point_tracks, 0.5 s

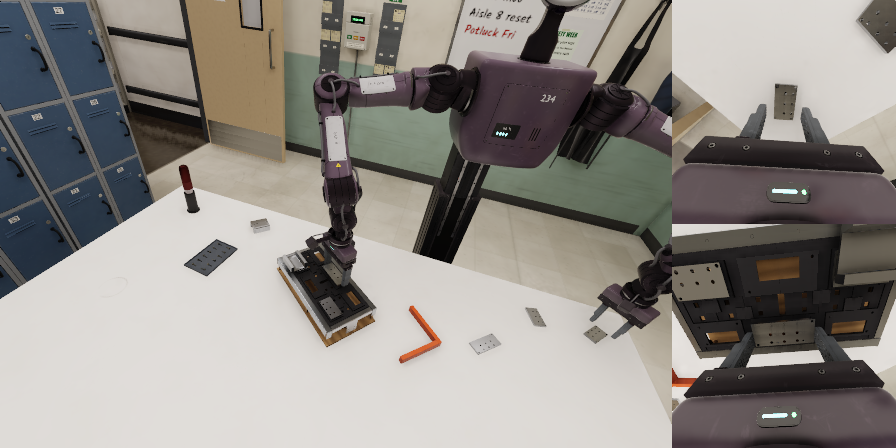R 1 142 919, -8 78 62, -54 -56 64, 86. L 781 295 883, -8 79 61, -45 -58 68, 50. Base. Camera 753, 9 -79 -61
0: (338.7, 240.5, 0.845)
1: (344.9, 282.1, 0.886)
2: (326.1, 259.1, 0.953)
10: (632.6, 298.5, 0.810)
11: (592.2, 315.5, 0.907)
12: (617.4, 334.8, 0.859)
base: (0.000, 0.000, 0.000)

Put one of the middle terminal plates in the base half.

0: (338.5, 242.4, 0.850)
1: (343.8, 282.5, 0.893)
2: (326.8, 261.8, 0.954)
10: (632.6, 298.4, 0.810)
11: (592.1, 315.4, 0.907)
12: (617.4, 334.7, 0.859)
